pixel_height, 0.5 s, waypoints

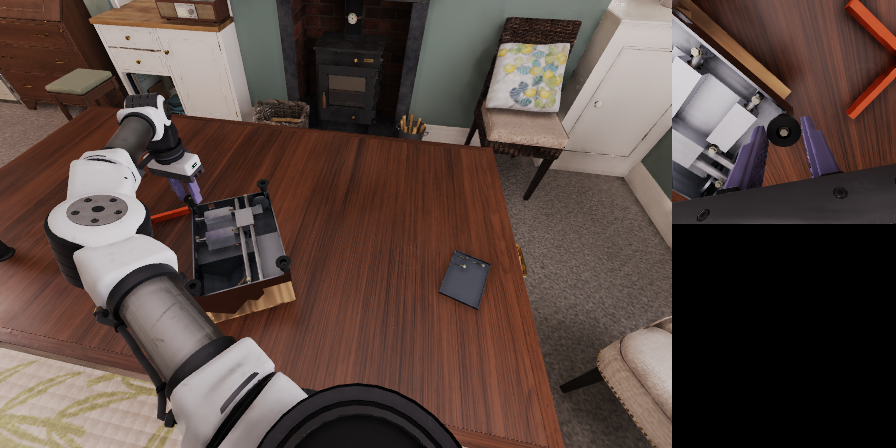R -364 529 568, 1 100 0, -96 1 29, 34. Base. Head 11 48. Camera 686, 0 74 67, 100 0 0

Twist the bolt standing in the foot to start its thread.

R188194162500500500504 B500500500
